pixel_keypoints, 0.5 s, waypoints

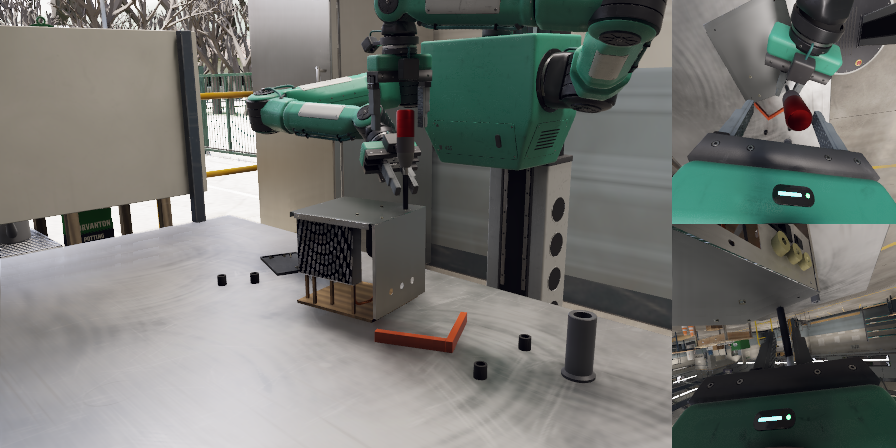R 130 -70 1142, 24 68 -69, 97 -9 24, 24. L 118 -188 1118, 3 97 24, 92 -12 36, 86. Camera 438, -3 -97 -24

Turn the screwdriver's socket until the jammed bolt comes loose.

R557386501556444502578442495 L562247500
